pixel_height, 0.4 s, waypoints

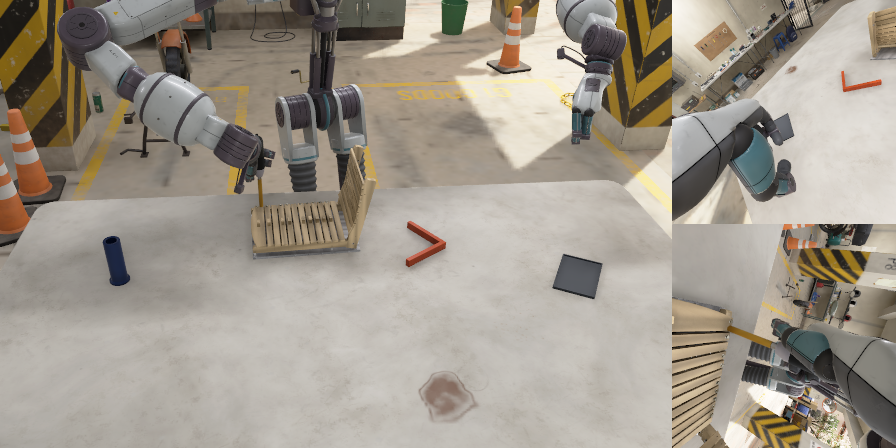R -147 814 1564, 74 45 50, -63 18 75, 0, tips 86 117 97, 31 58 100, 7 48 86. L 624 732 1536, 0 100 0, 32 0 95, 16, tips 24 -33 133, 26 -84 135, 9 -55 93. Base. Camera 966, 0 54 84, 100 0 0

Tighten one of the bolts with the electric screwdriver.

R279162151501500499500t498501501i500501497m501503495 L575139234500500499499t500500500i500500500m500500500 B500499500
